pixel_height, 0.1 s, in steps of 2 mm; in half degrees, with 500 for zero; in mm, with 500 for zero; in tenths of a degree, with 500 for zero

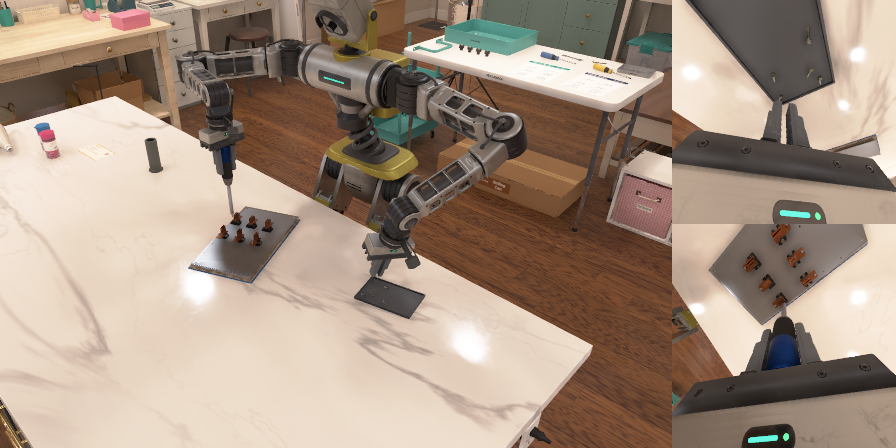R -302 730 1411, 2 100 -2, -71 0 -71, 31. L 100 878 1140, -24 95 22, -93 -16 -33, 8. Base. Camera 1683, 0 54 84, 100 0 0

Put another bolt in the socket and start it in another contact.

R225166477500500500469 L382273400500470483501 B500500500
